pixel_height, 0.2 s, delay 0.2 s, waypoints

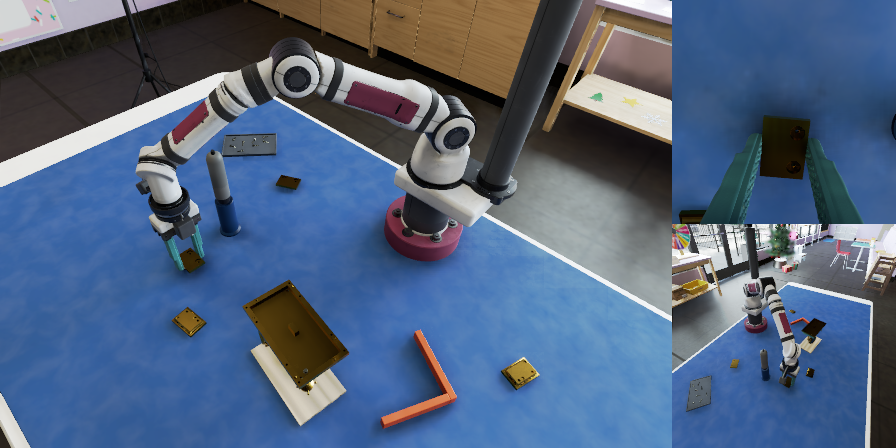R -290 701 560, -1 100 -1, 70 1 71, 37. Camera 724, 2 73 69, 100 -2 0

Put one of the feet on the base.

R196253074501499500490
